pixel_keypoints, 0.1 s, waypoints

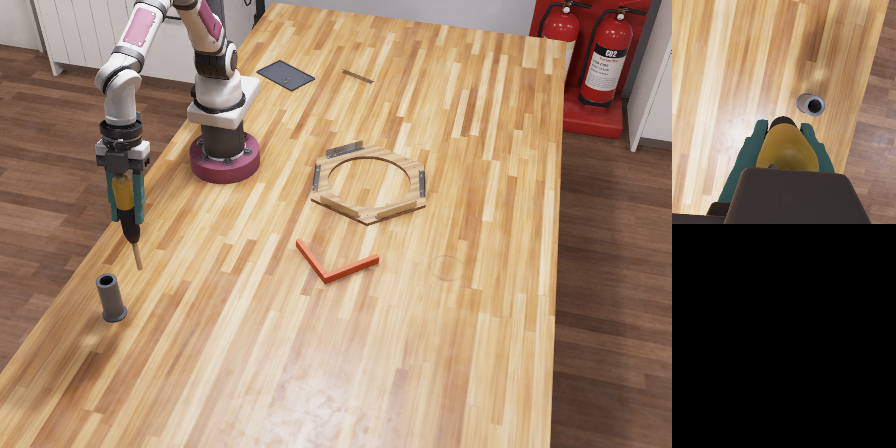R -367 -15 1301, -7 88 47, -99 -11 6, 31. Camera 1107, 2 -75 -66

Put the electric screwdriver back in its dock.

R267395494274492491265488491
